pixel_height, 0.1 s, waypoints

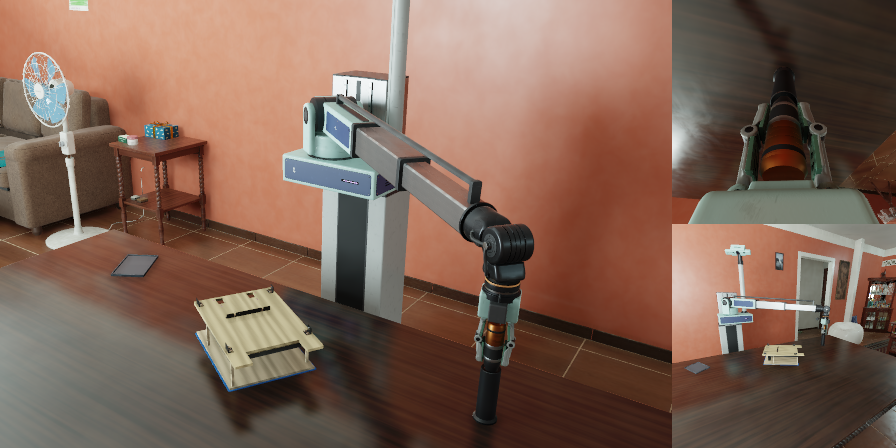R 317 646 1056, 0 100 0, 95 0 -32, 34. Base. Camera 792, 1 35 94, 100 -3 0

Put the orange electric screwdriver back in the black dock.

R492352150500500500466 B500500500
